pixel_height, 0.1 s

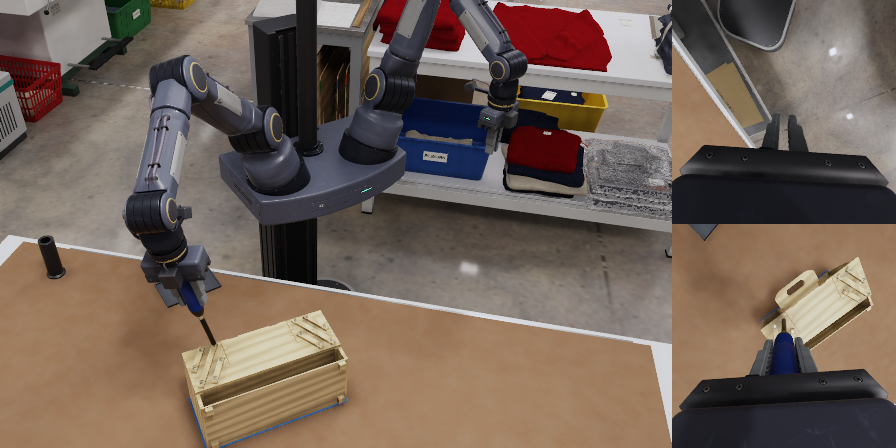R -259 887 896, 18 98 8, 98 -17 -10, 30. L 417 874 1445, -1 100 0, 67 1 74, 11. Base. Camera 1186, 1 62 79, 100 -2 0

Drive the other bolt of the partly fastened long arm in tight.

R194296300498500504471 L491147313 B500500500
